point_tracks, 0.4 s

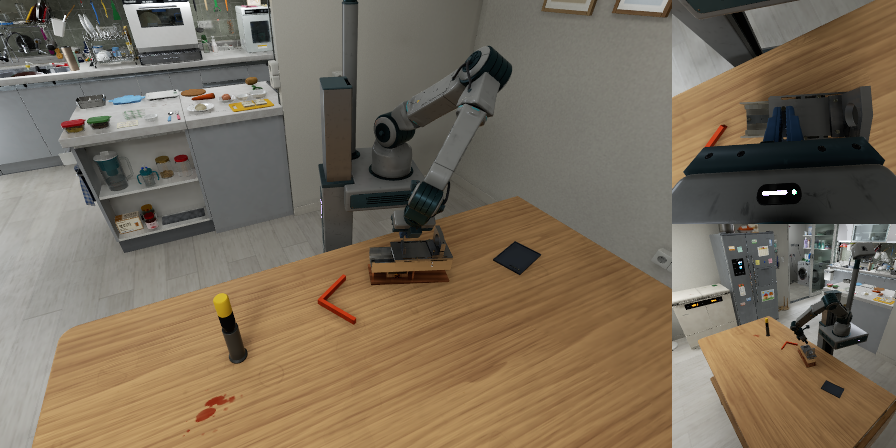R 208 29 1052, -5 40 92, 100 -3 7, 6. Base. Camera 811, -2 -81 -59
0: (414.0, 216.1, 0.942)
1: (399.6, 232.9, 1.051)
2: (408.1, 232.6, 1.053)
base: (0.000, 0.000, 0.000)

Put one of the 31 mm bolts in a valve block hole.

0: (413.2, 216.0, 0.943)
1: (399.9, 232.7, 1.052)
2: (406.4, 232.5, 1.053)
